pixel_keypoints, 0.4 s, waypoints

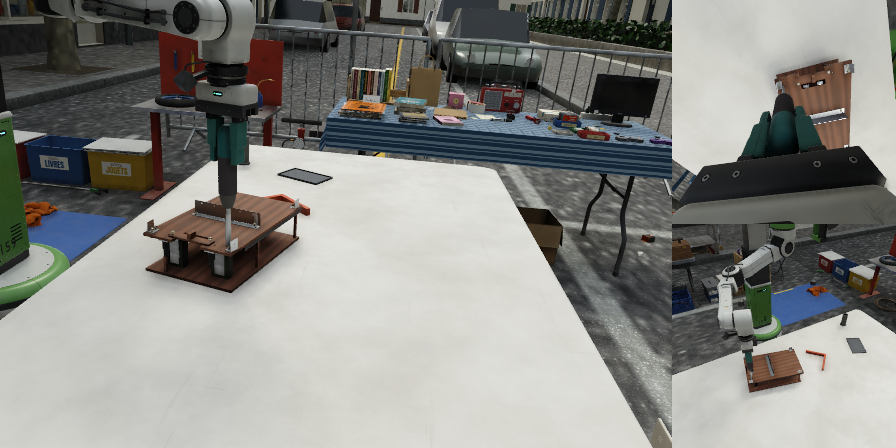R -189 -120 962, -6 93 36, -91 -21 37, 32. Base. Camera 1266, 7 -93 -36

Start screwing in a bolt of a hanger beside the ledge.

R391289499396396505387392493
